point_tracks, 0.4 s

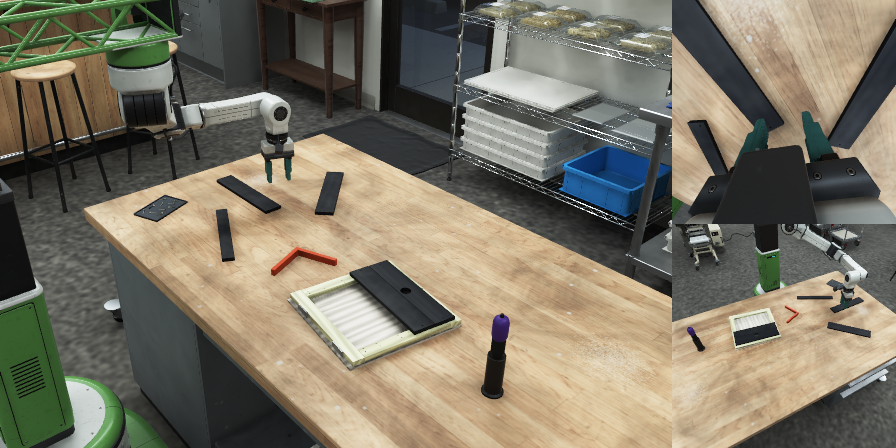R -182 -151 2277, 0 87 49, 95 -16 28, 50. Base. Camera 1077, -1 -87 -49
0: (276.2, 140.7, 2.218)
1: (267.0, 177.2, 2.267)
2: (288.4, 174.1, 2.287)
base: (0.000, 0.000, 0.000)

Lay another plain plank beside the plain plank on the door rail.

0: (306.1, 145.7, 2.213)
1: (291.4, 181.0, 2.270)
2: (322.8, 180.0, 2.275)
